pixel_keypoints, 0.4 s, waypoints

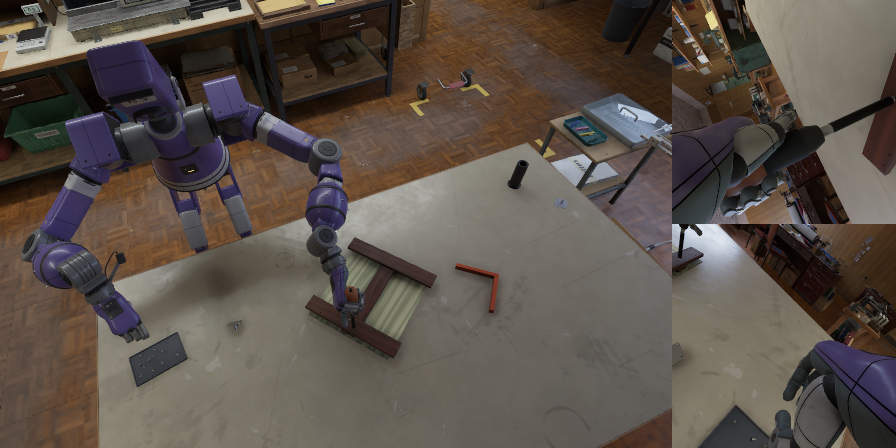R -503 274 1017, 5 61 79, 67 57 -48, 5, tips 18 33 107, 18 62 108, 6 43 74, -10 40 66. L 89 224 1006, 89 46 0, 41 -79 45, 0, tips 65 -96 78, 21 -30 74, 5 -26 66, -11 -25 62. Base. Camera 1119, -5 -61 -79

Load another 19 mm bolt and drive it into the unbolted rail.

R285626500304649502310662498t500500500i500499500m500500500r500500499 L491593489535619490532629490t499500501i500500496m500497495r500497495
